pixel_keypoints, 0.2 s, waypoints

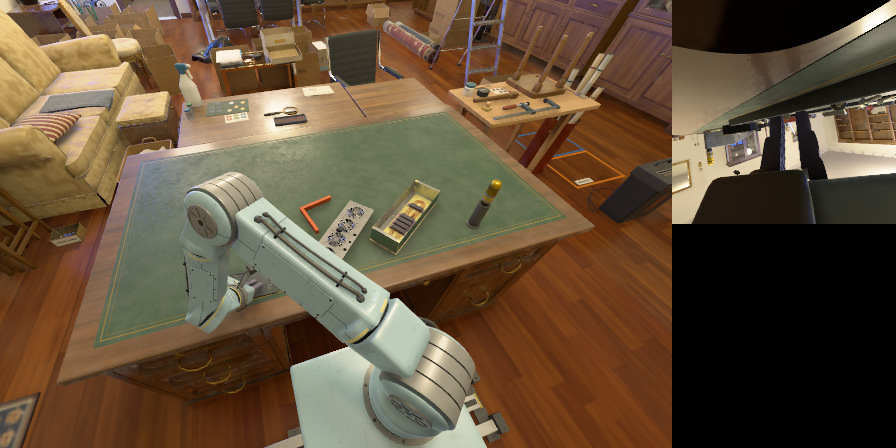R -237 186 821, 32 -9 94, -91 -32 28, 12. Base. Camera 1524, 0 -65 -76

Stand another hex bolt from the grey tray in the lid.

R394611500425593500417587500 B500500500
